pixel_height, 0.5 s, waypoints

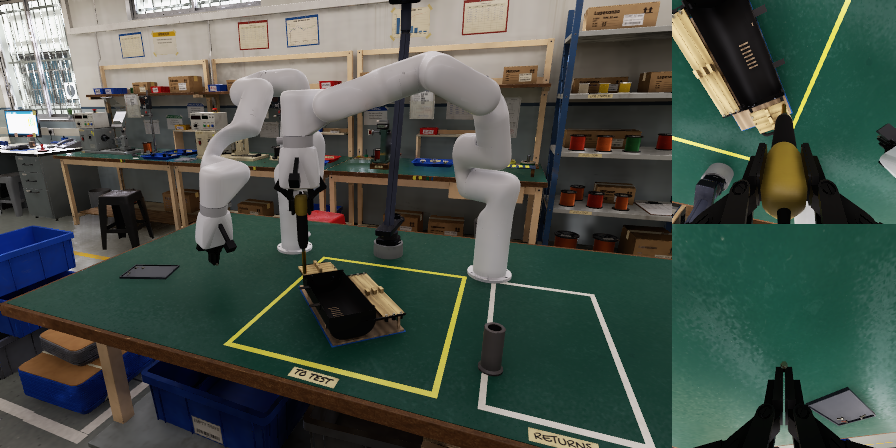R -377 460 1150, -15 97 17, -73 0 -69, 2. L -95 272 1026, 0 100 -1, -100 1 5, 35. Camera 530, -1 30 95, 100 2 0

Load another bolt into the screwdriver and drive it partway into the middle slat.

R227254073484430470498 L300206253500500500465
